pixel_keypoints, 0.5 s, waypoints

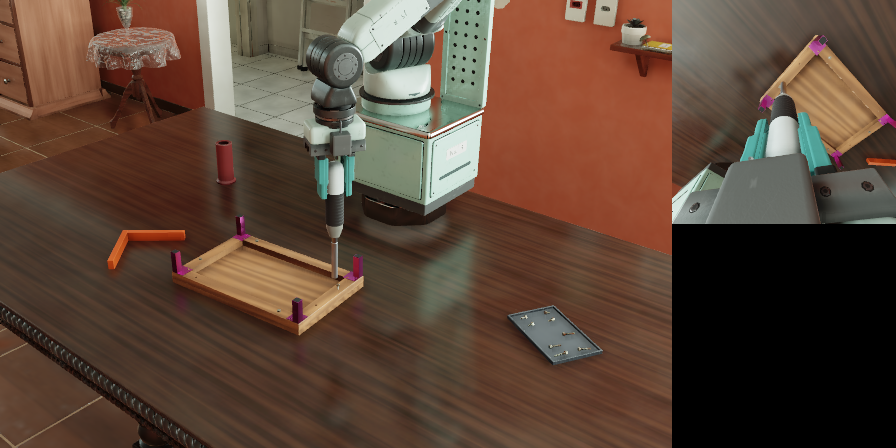R -3 -61 1393, 0 89 46, -96 13 -25, 33. Camera 815, 0 -89 -46

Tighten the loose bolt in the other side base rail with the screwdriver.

R502360509508456506497457512
